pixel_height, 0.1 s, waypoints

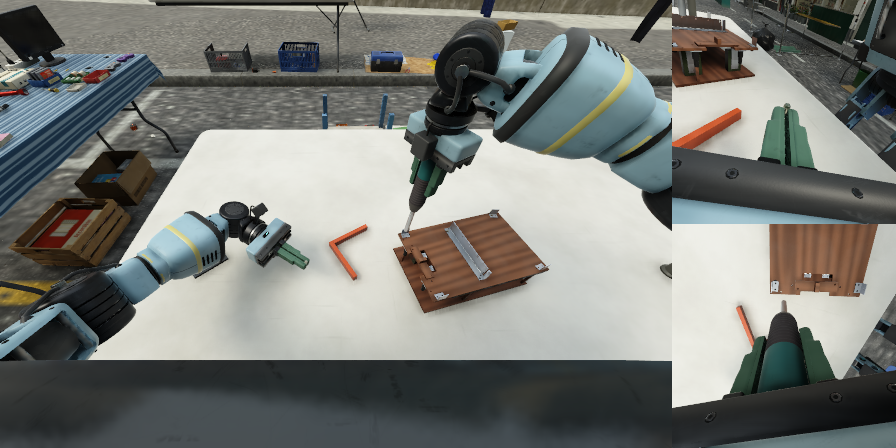R 169 317 351, 1 100 0, 50 0 -87, 33. L -79 502 281, 85 16 -50, -50 0 -86, 2. Base. Camera 604, 0 78 62, 100 0 0

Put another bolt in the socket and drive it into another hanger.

R389188293500500500468 L305263101500500500502 B500500500
